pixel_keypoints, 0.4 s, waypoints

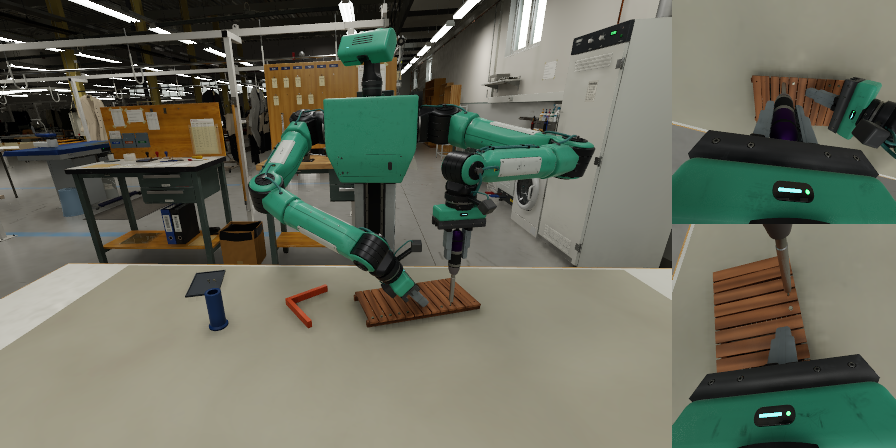R 223 199 844, 69 64 35, 17 32 -93, 0. L 291 71 795, 4 94 33, -100 6 -6, 29. Base. Camera 515, -4 -94 -33

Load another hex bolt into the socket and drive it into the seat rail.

R556575502582610507587619499 L622470498614541499622540497 B500500500
